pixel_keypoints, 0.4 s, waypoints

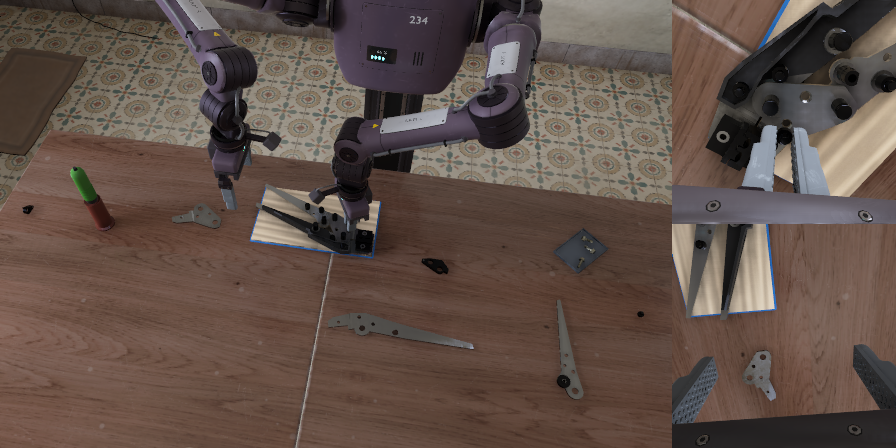R -202 -89 1185, 0 58 82, -16 81 -57, 110. L 34 -3 1367, -1 59 81, -31 -77 55, 12. Base. Camera 1170, 1 -58 -81

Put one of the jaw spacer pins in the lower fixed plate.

R395376500 L515451505512493502515502507 B500500500
